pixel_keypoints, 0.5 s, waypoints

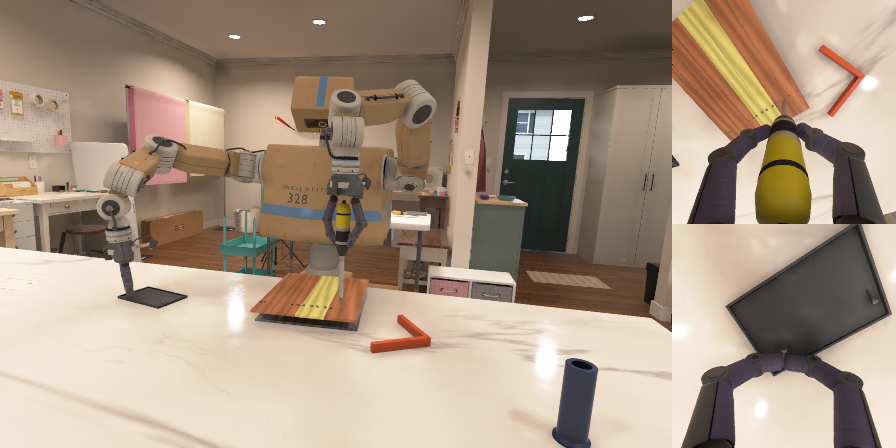R -540 185 1059, 6 98 21, 53 15 -83, 0, tips 0 -7 129, 0 7 129. L 15 35 904, -4 99 16, 77 13 -62, 25, tips 0 21 146, 0 -21 146. Base. Camera 378, 4 -99 -16

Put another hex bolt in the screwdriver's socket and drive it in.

R287538500294601503295606497t500502499i500497499 L509451503512532509501530498t500478491i500533484
